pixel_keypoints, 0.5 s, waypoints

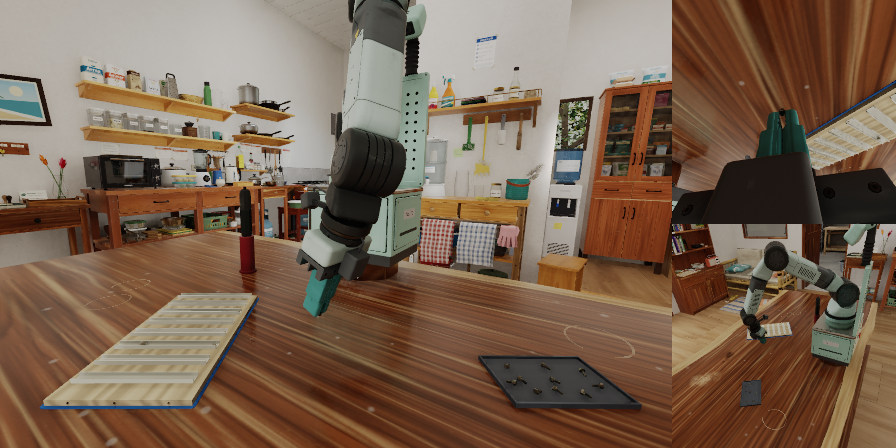R -29 120 458, -30 87 39, -64 11 -76, 5. Camera 270, 1 -99 -16

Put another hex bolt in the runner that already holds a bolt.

R401514543411622496397625524
